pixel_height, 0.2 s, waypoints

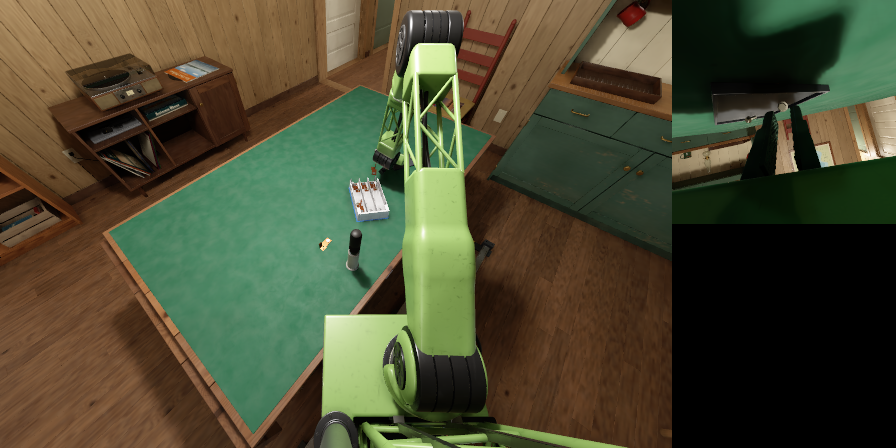R 313 772 981, 42 57 71, -86 0 51, 18. Base. Head 0 54. Camera 790, 0 81 59, 100 0 0

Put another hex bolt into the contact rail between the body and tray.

R396157012500500500500 B500500500
